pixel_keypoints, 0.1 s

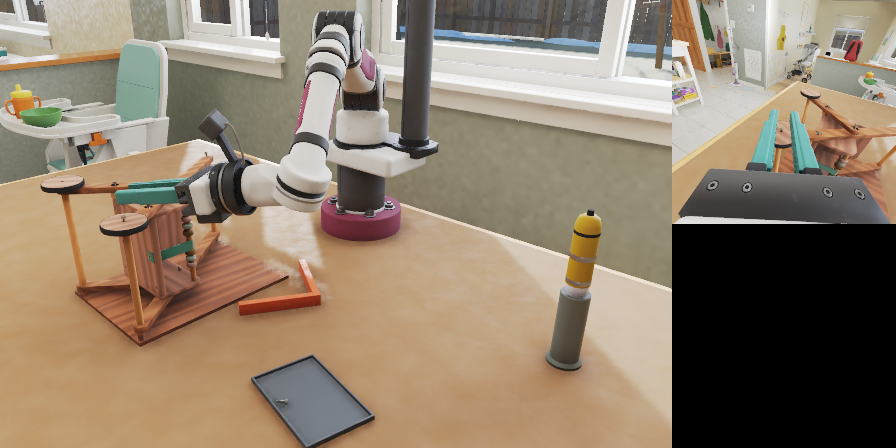R -266 -40 762, -93 3 36, 32 -40 86, 17. Camera 1261, 0 -92 -40

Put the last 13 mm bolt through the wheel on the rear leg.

R375436493288451496307439497
